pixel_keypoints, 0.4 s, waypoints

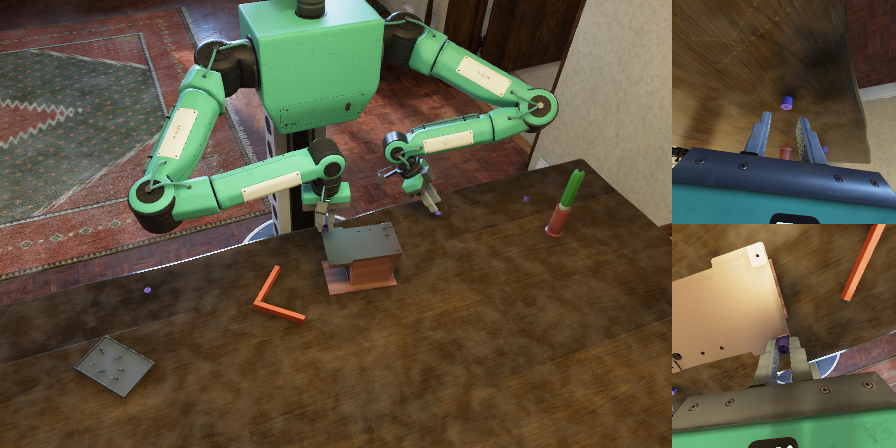R -27 4 1338, -2 71 71, -99 5 -9, 15. L 280 -59 1547, 57 70 43, 31 -67 68, 33. Camera 1096, 2 -71 -71

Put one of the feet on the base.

R489449503498502504478505503 L575421500
